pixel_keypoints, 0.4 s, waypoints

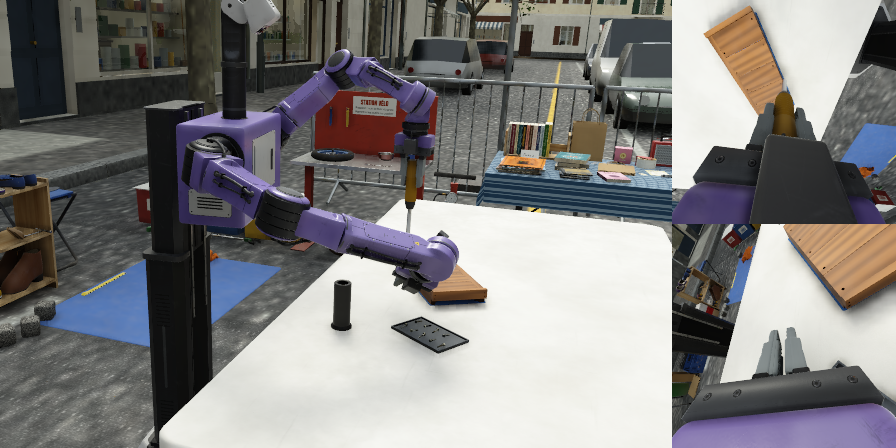R 156 136 1531, -26 31 92, 90 43 11, 10. L 197 -111 1685, -4 96 28, -93 -14 35, 29. Base. Camera 1392, 3 -96 -28

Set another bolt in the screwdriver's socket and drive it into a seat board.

R601552467575601450585613441 L596366549589430545596432551 B500500500
